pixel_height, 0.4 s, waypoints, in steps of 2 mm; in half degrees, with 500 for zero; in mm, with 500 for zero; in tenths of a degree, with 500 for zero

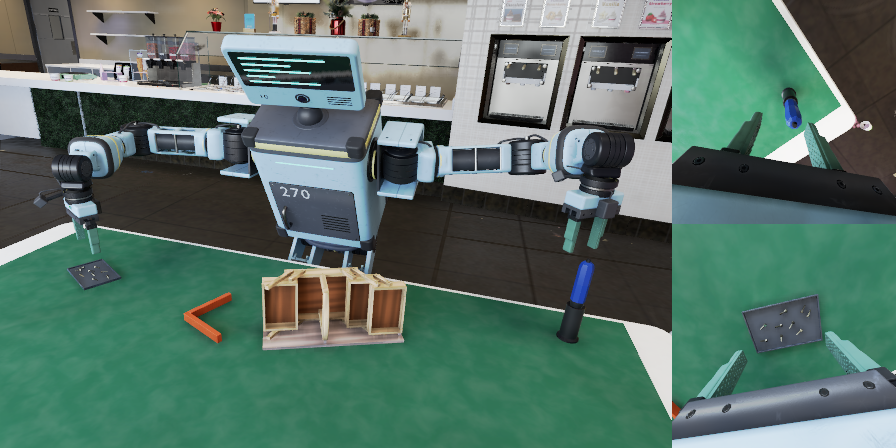R -663 524 1100, 0 100 1, -71 0 71, 110. L 547 385 872, 0 100 1, 94 0 34, 59. Base. Camera 1386, 1 38 93, 100 -3 0

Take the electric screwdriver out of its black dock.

R087240432500500500500 L589243502499495499500 B500500500
